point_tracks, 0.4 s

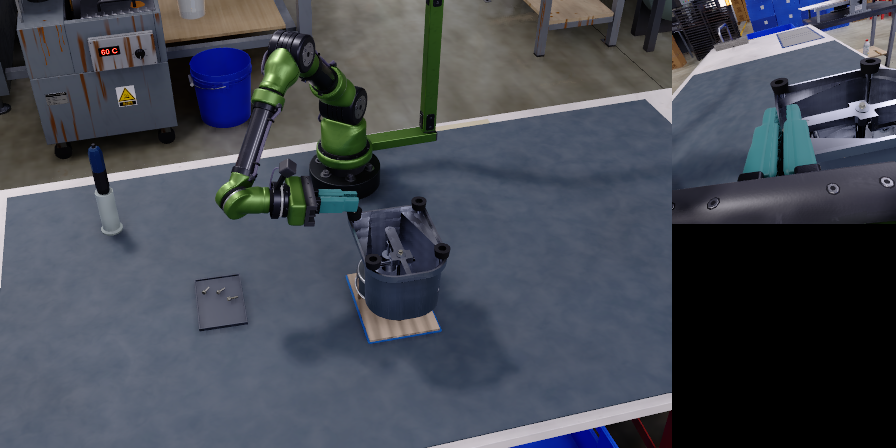R 28 -43 1633, 98 1 20, 15 63 -76, 8. Camera 1209, -2 -78 -62
0: (287.0, 199.5, 1.608)
1: (348.5, 196.0, 1.643)
2: (351.0, 205.0, 1.622)

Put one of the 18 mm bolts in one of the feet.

0: (287.0, 200.3, 1.610)
1: (348.9, 198.1, 1.642)
2: (350.6, 204.6, 1.626)
